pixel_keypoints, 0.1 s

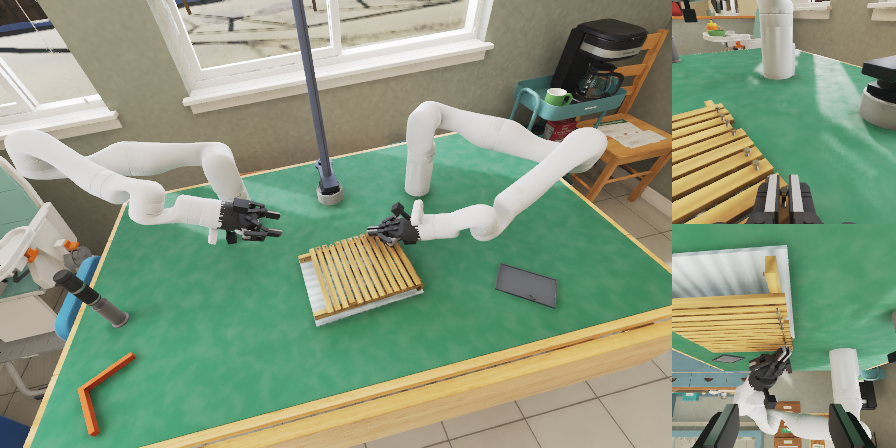R -175 -1 863, 89 16 42, -20 -70 69, 62. L 123 22 967, -86 8 51, 31 -71 63, 6. Camera 795, -10 -69 -72

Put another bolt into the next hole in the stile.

R393487500 L575506502539506498537512505
